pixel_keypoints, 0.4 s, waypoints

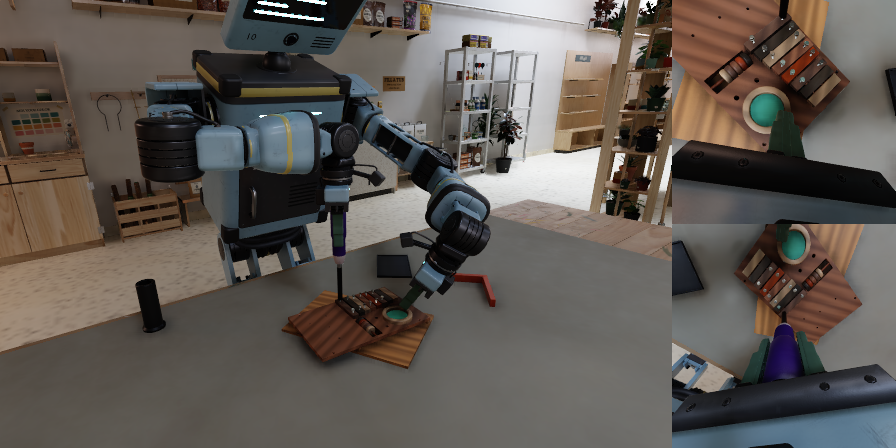R 6 29 820, 3 95 31, -5 31 -95, 34. L 154 173 827, -45 75 49, 44 -29 85, 0. Base. Camera 472, -3 -95 -31

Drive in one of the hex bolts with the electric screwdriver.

R500437498502513490501522507 L600564505570615508567624501 B500500500
